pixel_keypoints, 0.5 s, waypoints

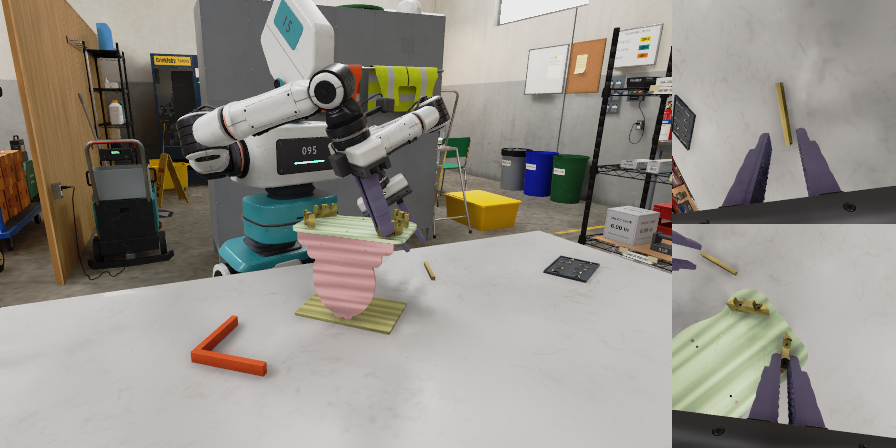R 86 5 763, 36 85 39, 37 26 -89, 9. L 195 46 1070, 54 81 21, -84 52 18, 33. Base. Camera 409, 0 -96 -27

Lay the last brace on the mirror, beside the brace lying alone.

R525416500541500511552510491 L551468500567534500585518500 B500500500
